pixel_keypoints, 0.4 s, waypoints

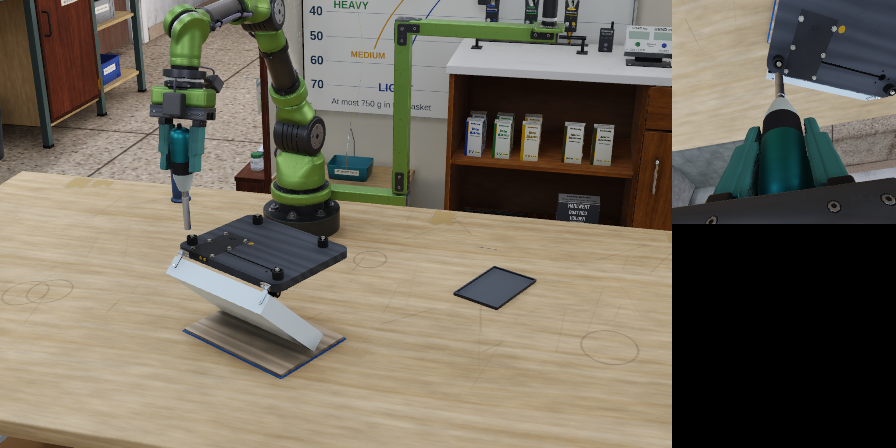R -253 -99 1528, -7 99 15, 96 10 -25, 39. Camera 840, -1 -92 -40

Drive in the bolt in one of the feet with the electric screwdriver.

R350299505333406505361411506
